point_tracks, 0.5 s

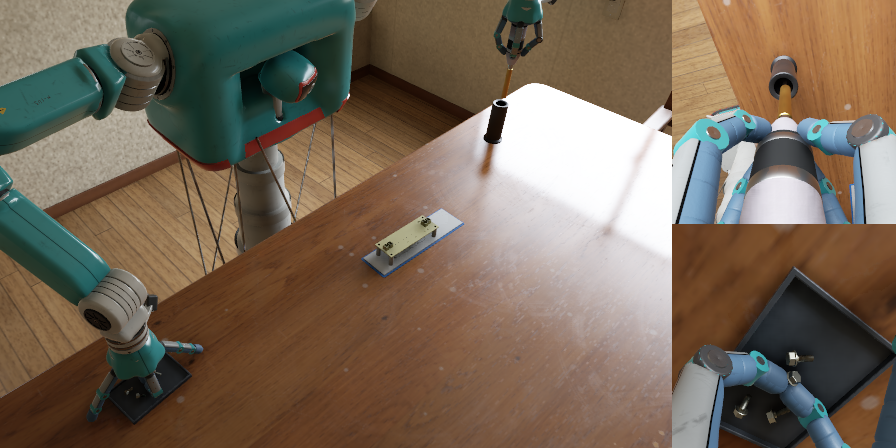R -308 264 918, 0 74 68, 66 51 -56, 0, tips 0 -6 110, 95 0 110, 0 6 110, -93 0 111. L 412 -402 1293, -1 74 68, 96 20 -20, 27, tips 0 21 121, 20 0 122, 0 -20 123, -20 0 123. Base. Camera 816, 1 -74 -67
0: (129.4, 340.1, 0.836)
1: (144.8, 379.5, 0.923)
2: (150.5, 387.7, 0.912)
3: (0.000, -0.006, 0.110)
4: (0.095, 0.000, 0.110)
5: (0.000, 0.006, 0.110)
6: (-0.093, 0.000, 0.111)
10: (525.2, -2.7, 1.212)
11: (523.3, 51.0, 1.289)
12: (502.5, 48.3, 1.298)
13: (0.000, 0.021, 0.121)
14: (0.020, 0.000, 0.122)
15: (0.000, -0.020, 0.123)
16: (-0.020, 0.000, 0.123)
base: (0.000, 0.000, 0.000)

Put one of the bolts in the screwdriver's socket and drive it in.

0: (129.2, 339.5, 0.835)
1: (144.5, 379.0, 0.922)
2: (150.2, 387.1, 0.911)
3: (0.000, -0.002, 0.108)
4: (0.086, 0.000, 0.117)
5: (0.000, 0.002, 0.108)
6: (-0.085, 0.000, 0.117)
10: (525.1, -3.3, 1.212)
11: (519.9, 50.0, 1.289)
12: (505.8, 48.2, 1.296)
13: (0.000, -0.003, 0.106)
14: (-0.022, 0.006, 0.081)
15: (0.000, 0.017, 0.092)
16: (0.022, 0.006, 0.082)
